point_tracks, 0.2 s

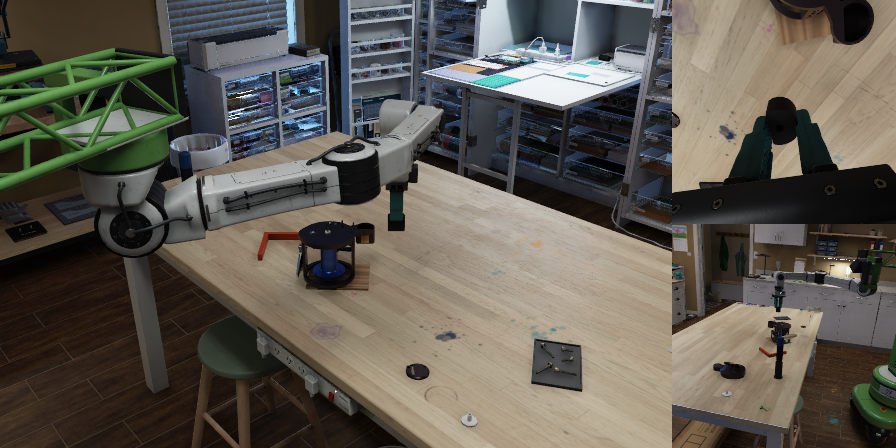R 139 -28 1580, 2 90 44, 9 -44 89, 28. Base. Camera 896, -2 -90 -44
0: (396.3, 161.9, 1.527)
1: (395.3, 215.3, 1.558)
2: (395.6, 206.4, 1.601)
base: (0.000, 0.000, 0.000)

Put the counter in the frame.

0: (383.0, 152.9, 1.564)
1: (382.6, 202.7, 1.608)
2: (382.8, 199.2, 1.626)
